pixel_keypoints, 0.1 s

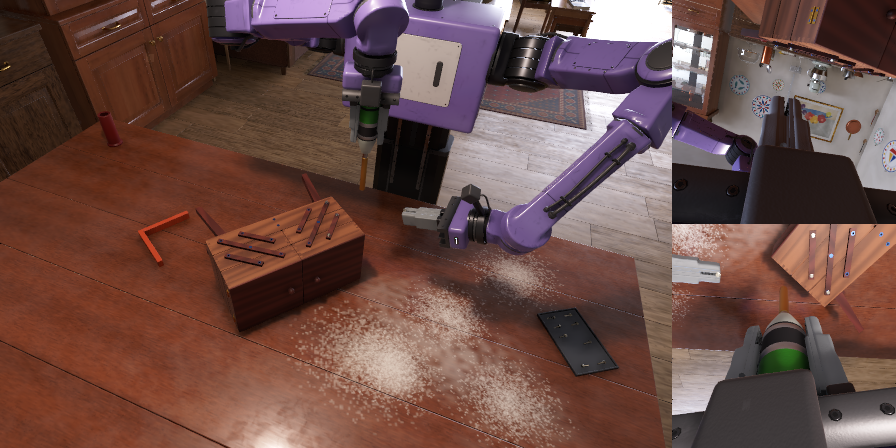R 57 -164 766, -3 72 69, -99 -10 6, 37. L 148 -15 842, -85 -12 52, -46 66 -59, 2. Base. Camera 785, 3 -72 -69

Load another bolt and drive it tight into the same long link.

R539267492545366493520363492 L608487523547473511550466507
